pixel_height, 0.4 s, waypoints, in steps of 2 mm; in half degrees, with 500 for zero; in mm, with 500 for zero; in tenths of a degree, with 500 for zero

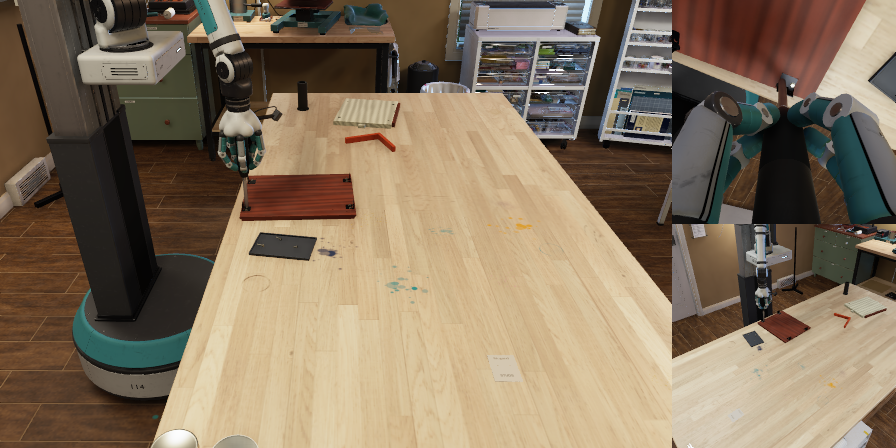R -240 604 1307, 0 100 -1, -49 -1 -87, 26, tips 0 -19 146, 18 -6 145, 13 17 146, -14 18 146, -21 -7 146. Base. Camera 1505, 0 52 86, 100 0 0

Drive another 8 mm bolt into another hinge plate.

R243164449500500500485t500526483i466511474m477470472r523470473l536512471 B500500500
